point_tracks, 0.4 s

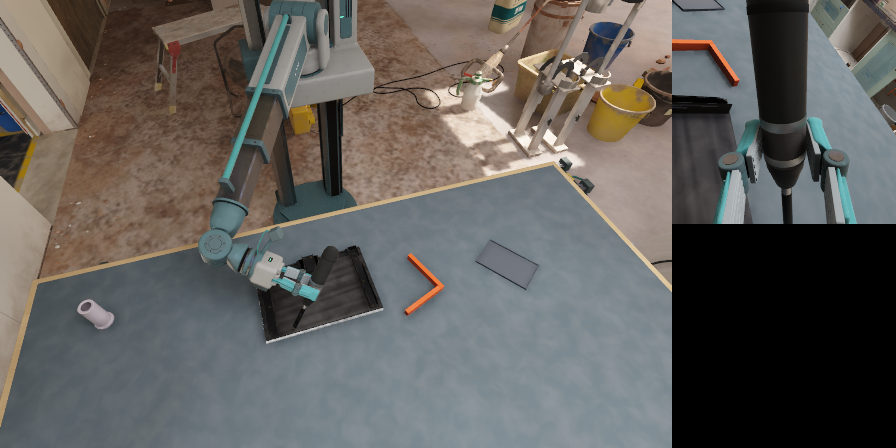R -53 142 815, 92 39 9, -8 38 -92, 34. Base. Camera 909, -3 -61 -79
0: (261.4, 266.3, 0.805)
1: (313.1, 280.3, 0.840)
2: (309.9, 293.3, 0.791)
base: (0.000, 0.000, 0.000)

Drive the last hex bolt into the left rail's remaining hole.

0: (218.5, 285.7, 0.798)
1: (272.1, 294.6, 0.789)
2: (268.8, 302.4, 0.776)
